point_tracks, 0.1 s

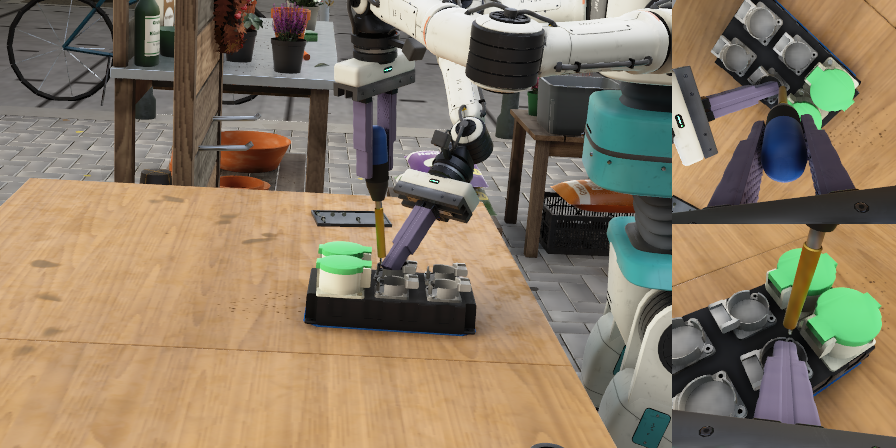R 87 64 1747, -52 78 -35, -75 -22 62, 0. L 58 -88 1676, 1 92 40, -68 30 -67, 36. Base. Camera 1363, 6 -96 -27
0: (428.9, 204.6, 1.790)
1: (395.9, 265.4, 1.741)
2: (385.9, 262.2, 1.754)
10: (374.2, 86.7, 1.628)
11: (361.4, 169.2, 1.657)
12: (386.0, 159.4, 1.694)
base: (0.000, 0.000, 0.000)

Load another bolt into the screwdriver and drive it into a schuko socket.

0: (428.5, 209.3, 1.792)
1: (396.2, 271.1, 1.746)
2: (386.2, 267.9, 1.758)
10: (373.2, 83.1, 1.625)
11: (362.7, 164.9, 1.658)
12: (383.1, 156.8, 1.689)
